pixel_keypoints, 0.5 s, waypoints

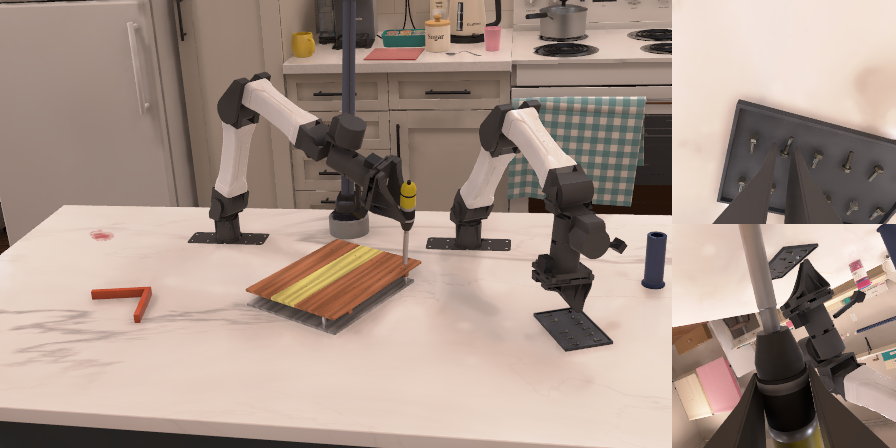R 144 -19 1850, 79 50 -35, 60 -52 61, 32. L 477 161 1764, -3 93 35, 28 35 -89, 11. Camera 1634, -6 -92 -38

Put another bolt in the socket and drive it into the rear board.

R522447501562496501574480499 L748547500742634501737623502
